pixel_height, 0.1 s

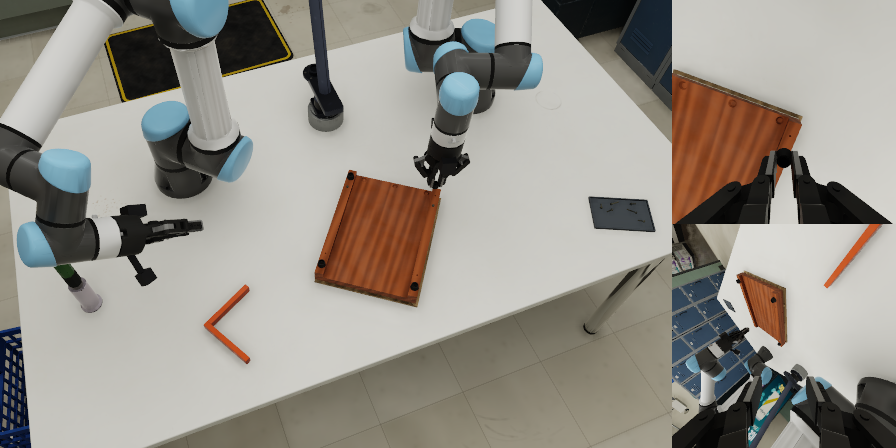R -297 971 629, 69 55 47, -69 68 23, 48. L 239 1104 858, -2 100 0, 100 2 9, 16. Camera 1228, 0 83 55, 100 0 0

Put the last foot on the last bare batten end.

R160229261478492519500 L437181106500500498485
